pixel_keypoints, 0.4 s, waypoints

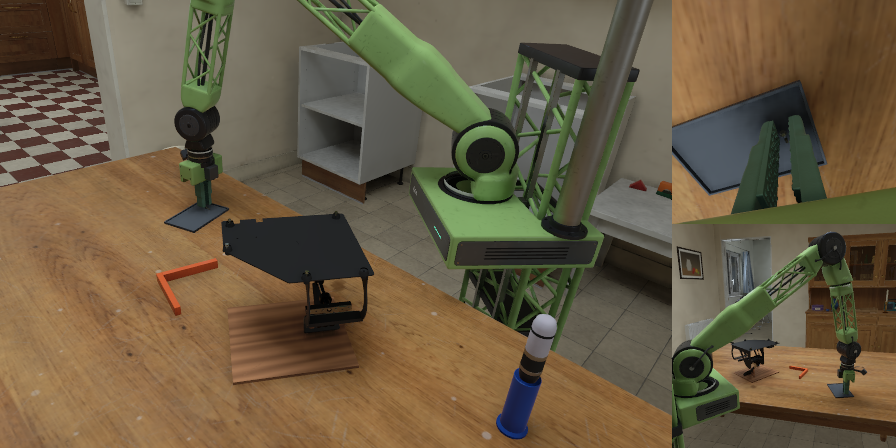R -359 -48 1365, -5 87 48, 51 -39 76, 12. Base. Camera 643, 5 -87 -48

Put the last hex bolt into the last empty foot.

R364417501365481500372474501
